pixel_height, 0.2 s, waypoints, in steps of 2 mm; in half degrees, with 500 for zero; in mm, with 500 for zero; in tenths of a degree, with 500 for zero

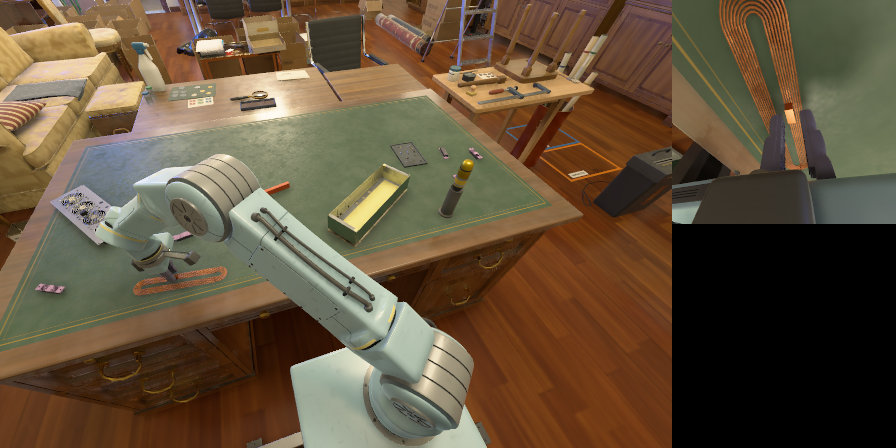R -431 627 354, 0 100 -1, -20 1 98, 16. Base. Camera 1413, 0 76 65, 100 0 0

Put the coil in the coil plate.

R171276389500500499494
